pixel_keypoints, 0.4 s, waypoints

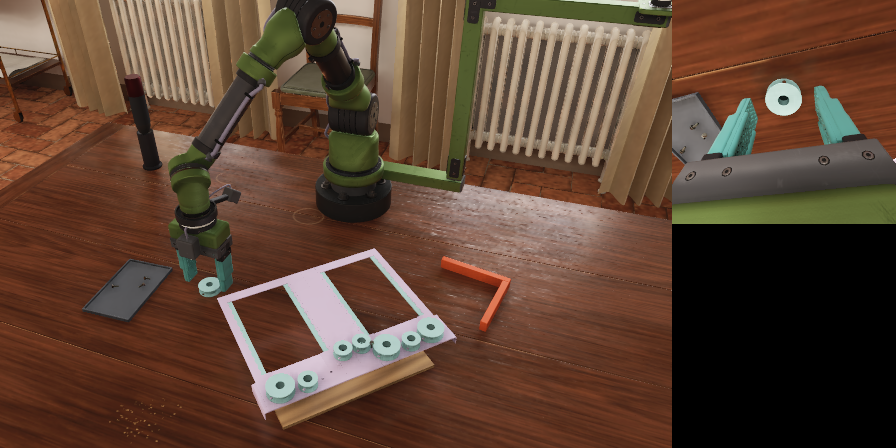R -233 97 1048, 1 81 59, 93 22 -31, 65. Camera 1478, -1 -81 -58

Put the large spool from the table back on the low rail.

R365510510355579509393596509
